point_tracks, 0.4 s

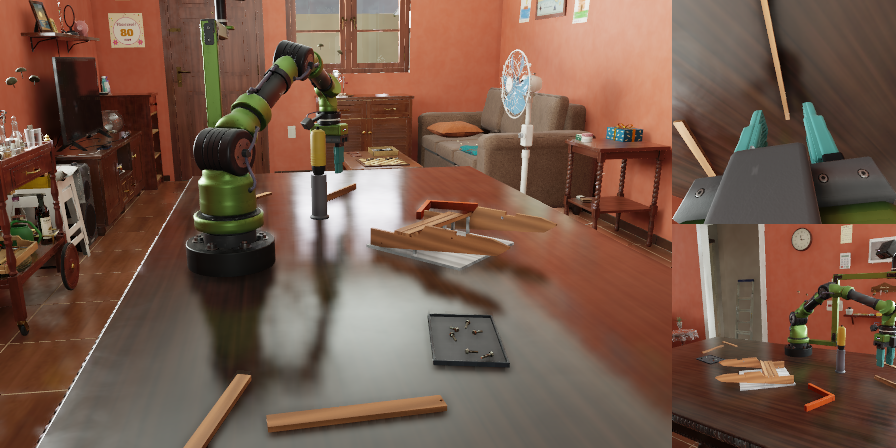R -16 -155 1665, 3 96 26, 88 10 -47, 44. Camera 382, -2 -96 -27
0: (327.9, 123.6, 1.634)
1: (319.2, 166.5, 1.680)
2: (339.2, 167.9, 1.650)

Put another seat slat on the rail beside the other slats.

0: (332.0, 131.8, 1.641)
1: (322.4, 174.1, 1.689)
2: (343.9, 175.8, 1.657)
